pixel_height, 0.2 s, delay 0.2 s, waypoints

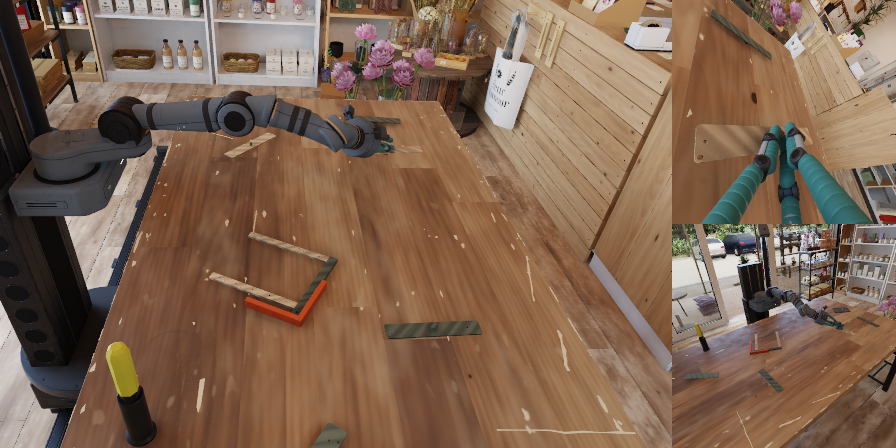R 198 703 1343, 57 44 70, 23 -90 37, 10. Base. Camera 802, 4 60 80, 100 -6 0

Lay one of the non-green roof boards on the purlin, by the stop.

R381141130454481476498 B500500500
